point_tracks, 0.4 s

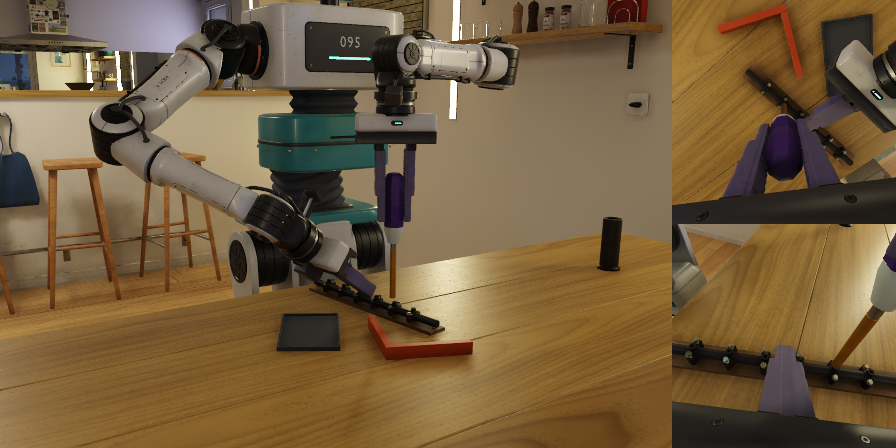R 55 115 1120, 60 48 63, 66 15 -74, 0. L 97 -17 1047, 0 98 20, -100 1 -2, 31. Base. Camera 379, 0 -98 -20
0: (324.6, 257.3, 1.044)
1: (361.9, 286.0, 1.128)
2: (369.7, 288.5, 1.113)
10: (394.0, 141.0, 1.024)
11: (377.7, 213.0, 1.047)
12: (408.1, 212.8, 1.048)
base: (0.000, 0.000, 0.000)

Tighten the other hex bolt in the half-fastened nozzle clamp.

0: (324.4, 260.4, 1.046)
1: (361.1, 289.5, 1.130)
2: (368.9, 292.1, 1.115)
10: (395.5, 142.6, 1.028)
11: (388.5, 214.3, 1.052)
12: (400.3, 214.2, 1.052)
